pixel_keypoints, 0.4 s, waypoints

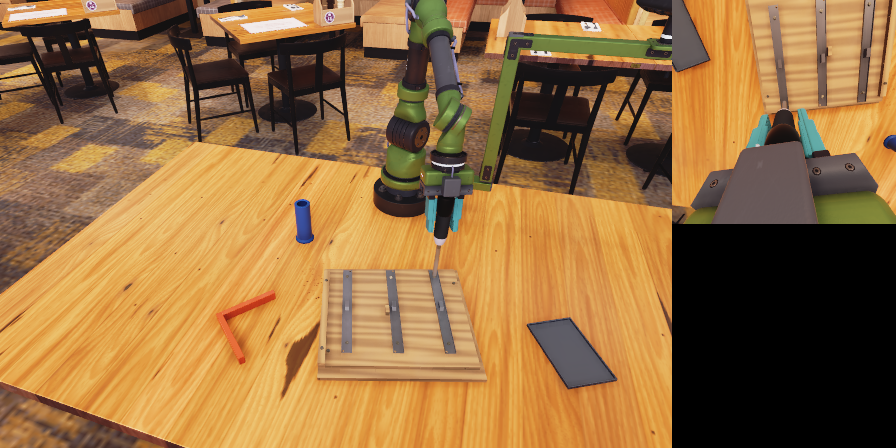R 219 1 903, 1 91 42, -100 3 -3, 39. Camera 720, -2 -80 -60

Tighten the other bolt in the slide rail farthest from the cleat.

R608419503615502503591503503
